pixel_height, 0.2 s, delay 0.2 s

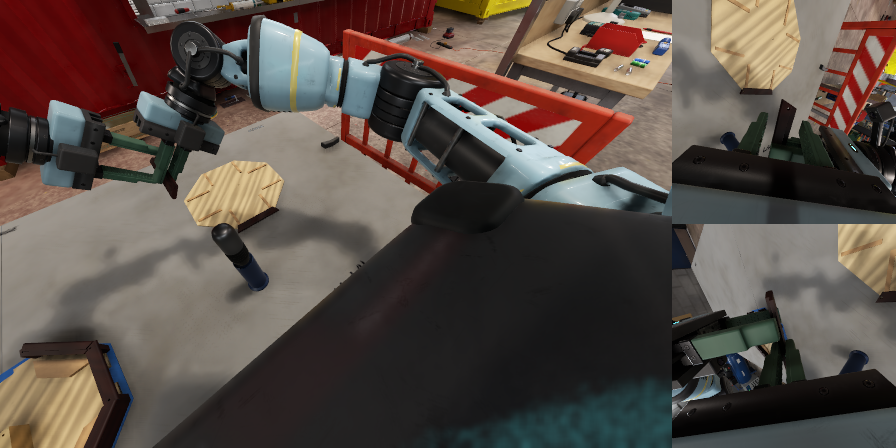R -306 275 305, -53 71 -47, 53 71 46, 7. L -337 270 330, 53 70 47, 53 -71 47, 45. Base. Head -42 54. Camera 510, 0 81 59, 100 0 0

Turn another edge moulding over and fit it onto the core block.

R164175236500500500493 L154164239 B500500500
